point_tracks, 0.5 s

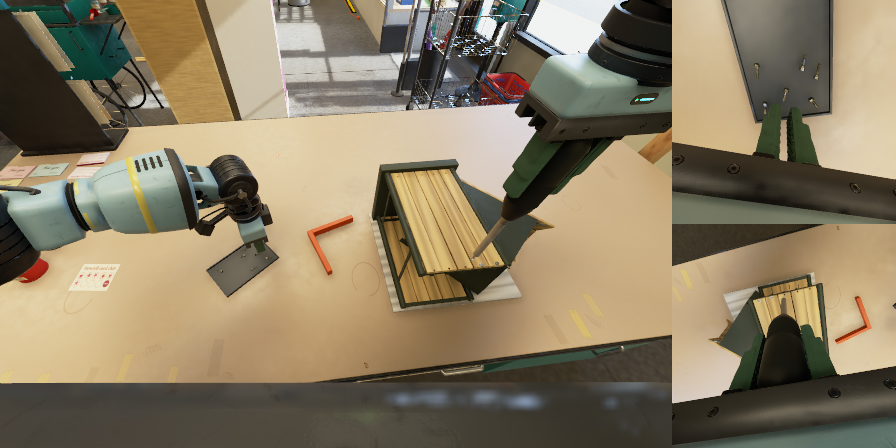R 222 -46 289, 0 60 80, -99 9 -8, 36. L -186 50 630, -1 62 78, -40 -72 57, 9. Base. Head 0 52. Camera 568, 0 -62 -79
0: (633.6, 63.9, 0.193)
1: (557.5, 179.8, 0.291)
2: (510.7, 183.8, 0.287)
10: (245.5, 211.4, 0.536)
11: (257.3, 239.3, 0.638)
12: (260.1, 248.3, 0.622)
base: (0.000, 0.000, 0.000)
head: (-0.001, 0.908)

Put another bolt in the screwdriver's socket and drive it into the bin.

0: (626.2, 75.9, 0.198)
1: (549.8, 186.2, 0.295)
2: (511.8, 189.5, 0.292)
10: (245.9, 215.9, 0.545)
11: (257.4, 242.3, 0.648)
12: (260.4, 251.4, 0.631)
